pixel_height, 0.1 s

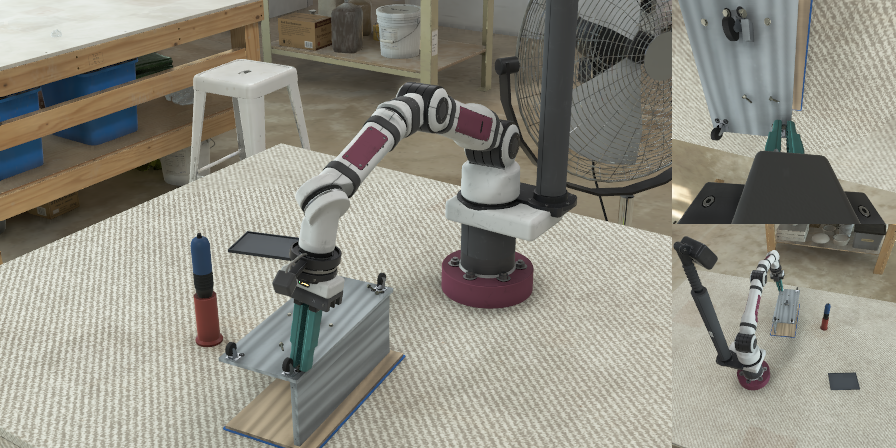R -73 746 1204, -16 99 -2, 83 12 -54, 7. Camera 887, -1 41 91, 100 3 0

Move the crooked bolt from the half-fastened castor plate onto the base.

R300359141500500500501
